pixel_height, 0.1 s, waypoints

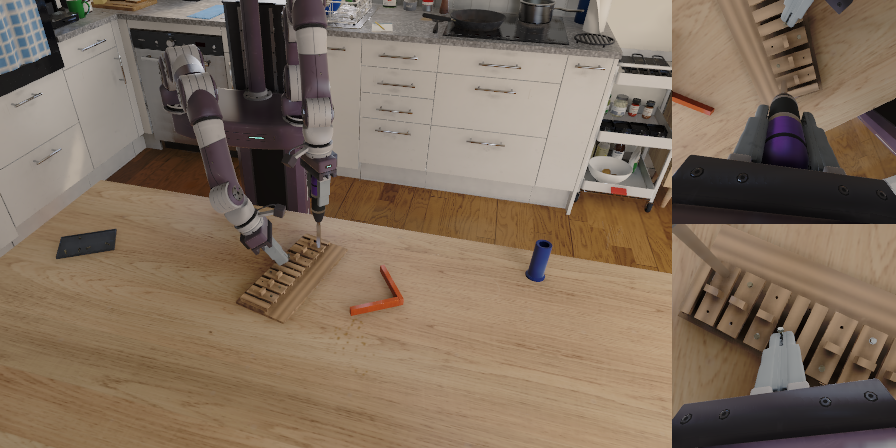R -143 839 1023, 51 86 5, 10 -1 -99, 2. L -46 696 1093, -1 100 -1, -52 0 85, 36. Base. Camera 876, 0 58 81, 100 0 0

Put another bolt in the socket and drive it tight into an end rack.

R280259030500500501498 L317195182500500500490 B500499500
